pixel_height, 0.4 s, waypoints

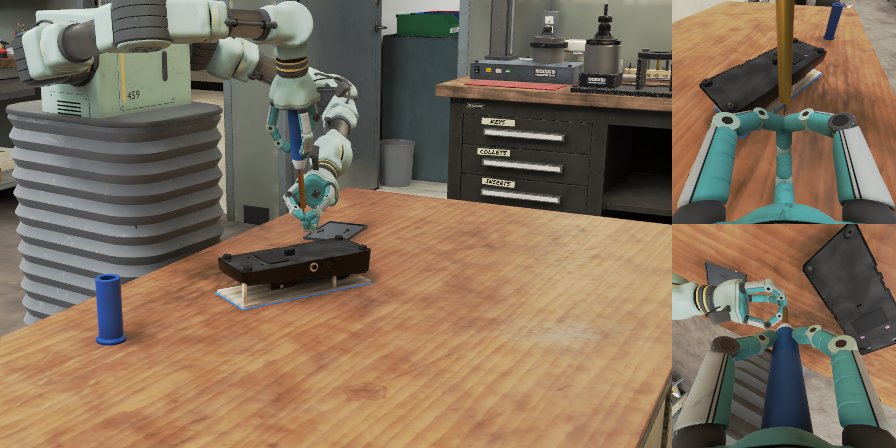R -70 328 1818, 6 96 27, -61 25 -75, 22, tips 0 -17 146, 18 9 146, -17 11 146. L -60 486 1859, -21 38 -90, -89 -46 2, 0, tips 0 7 133, 7 -4 134, -7 -4 133. Base. Camera 576, 0 26 97, 100 0 0

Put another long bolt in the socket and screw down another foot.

R298139258501518505485t501524486i467483476m533480475 L304220089501500500501t500497498i497502498m503502498 B500500500
